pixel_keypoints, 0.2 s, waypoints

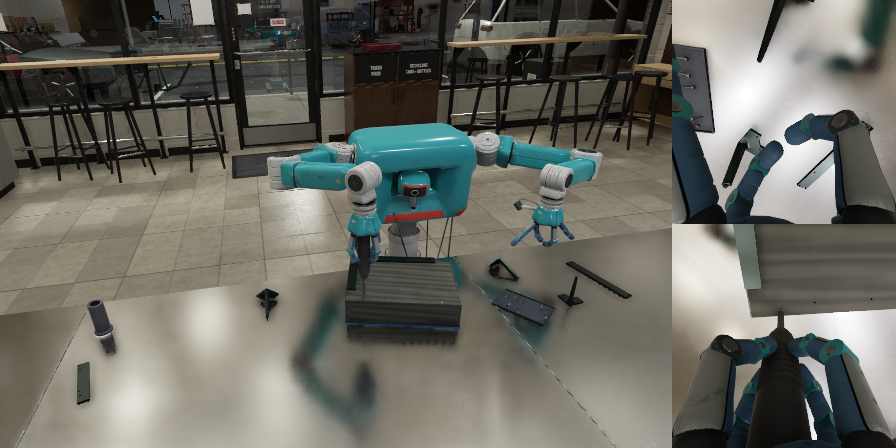R 76 83 1125, 5 90 44, 59 33 -74, 24, tips 0 -18 122, 15 0 123, 0 19 122, -23 0 122. L 629 59 1327, 3 89 45, -17 -44 88, 7, tips 0 10 111, 96 0 108, 0 -10 111, -95 0 110. Base. Camera 793, -3 -89 -45

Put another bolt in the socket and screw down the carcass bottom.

R527477495525537491532544500t498523486i482503490m491464473r538505472 L711474500702525496705530502t500500500i499500501m500500500r498500499 B500500500
